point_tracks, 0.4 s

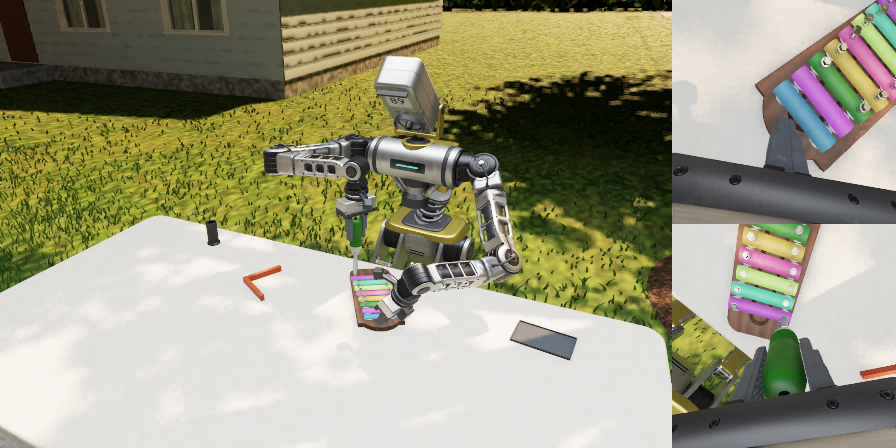R 60 32 1474, 1 90 43, -84 24 -48, 36. L 123 258 1327, -36 60 71, 72 -31 62, 0. Base. Camera 835, -2 -90 -43
0: (355.3, 196.6, 1.422)
1: (362.6, 231.3, 1.487)
2: (347.2, 236.0, 1.460)
10: (400.6, 296.3, 1.241)
11: (383.0, 316.9, 1.333)
12: (378.1, 320.0, 1.320)
base: (0.000, 0.000, 0.000)

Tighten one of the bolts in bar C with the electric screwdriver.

0: (355.1, 197.4, 1.423)
1: (361.0, 232.5, 1.485)
2: (348.4, 236.3, 1.463)
10: (400.4, 297.5, 1.243)
11: (383.0, 318.0, 1.334)
12: (378.1, 321.2, 1.322)
